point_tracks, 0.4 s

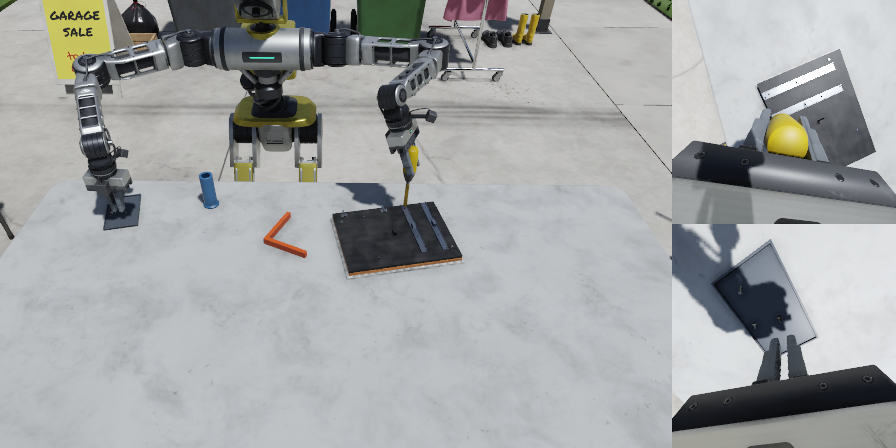R -627 -49 1451, 0 74 67, 100 5 -5, 10. L 211 -158 1391, 33 80 50, -42 60 -68, 37. Base. Camera 978, 0 -75 -66
0: (104.3, 172.1, 1.371)
1: (111.8, 205.8, 1.452)
2: (122.1, 206.3, 1.450)
10: (400.1, 126.5, 1.331)
11: (408.2, 171.1, 1.371)
12: (414.8, 160.3, 1.410)
base: (0.000, 0.000, 0.000)

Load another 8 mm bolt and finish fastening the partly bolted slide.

0: (104.0, 172.2, 1.371)
1: (111.5, 205.8, 1.452)
2: (121.8, 206.3, 1.450)
10: (400.0, 127.2, 1.332)
11: (408.7, 170.8, 1.376)
12: (414.2, 161.8, 1.408)
